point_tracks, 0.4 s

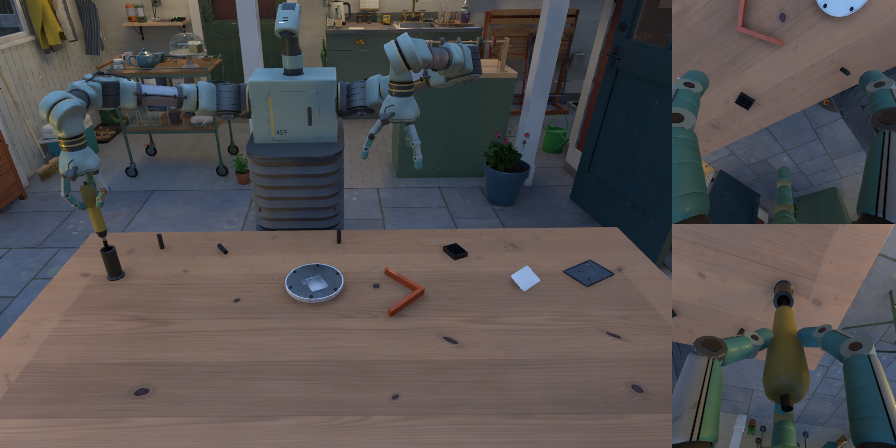R -629 -56 1185, 1 86 51, -97 -12 22, 25, tips 0 -20 145, 19 12 145, -18 10 146. L 154 -177 1154, 1 86 51, -100 2 0, 142, tips 0 82 147, 71 -41 147, -71 -41 147. Base. Camera 1545, -1 -86 -51
0: (77.2, 157.9, 1.124)
1: (98.7, 202.1, 1.180)
2: (83.8, 200.3, 1.190)
3: (0.000, -0.020, 0.145)
4: (0.019, 0.012, 0.145)
5: (-0.018, 0.010, 0.146)
10: (399.1, 105.3, 1.092)
11: (364.1, 153.1, 1.154)
12: (428.6, 152.1, 1.154)
13: (0.000, 0.082, 0.147)
14: (0.071, -0.041, 0.147)
15: (-0.071, -0.041, 0.147)
base: (0.000, 0.000, 0.000)

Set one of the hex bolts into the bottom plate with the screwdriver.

0: (69.7, 136.3, 1.095)
1: (89.5, 182.4, 1.153)
2: (79.4, 181.2, 1.160)
3: (0.000, 0.009, 0.128)
4: (-0.015, -0.009, 0.118)
5: (0.017, -0.011, 0.118)
10: (399.2, 105.3, 1.092)
11: (364.2, 153.1, 1.154)
12: (428.7, 152.1, 1.154)
